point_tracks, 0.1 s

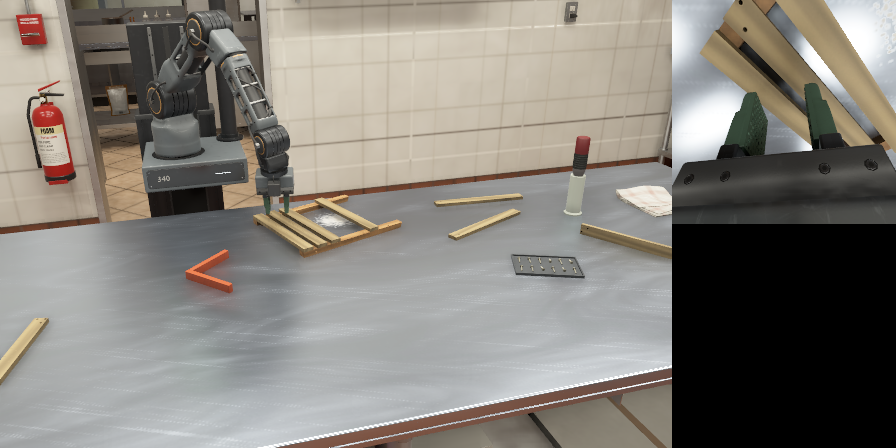R -155 -47 1558, 2 84 54, 100 -3 1, 38. Base. Camera 638, -2 -92 -40
0: (272.8, 165.0, 1.493)
1: (265.4, 205.8, 1.557)
2: (287.3, 205.0, 1.558)
base: (0.000, 0.000, 0.000)

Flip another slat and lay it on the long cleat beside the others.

0: (264.9, 171.1, 1.452)
1: (260.5, 210.2, 1.528)
2: (282.6, 211.4, 1.516)
